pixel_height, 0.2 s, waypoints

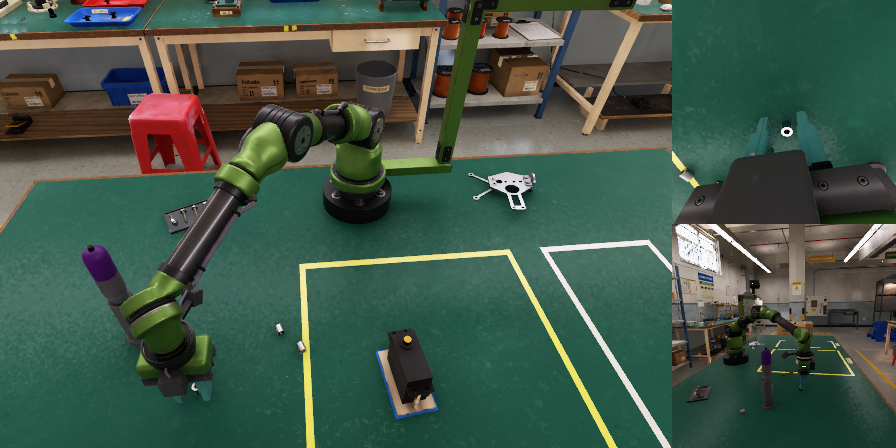R -227 653 305, 0 100 1, -100 0 -10, 31. Camera 683, 0 68 73, 100 0 0

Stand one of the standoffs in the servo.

R193393019500500500495
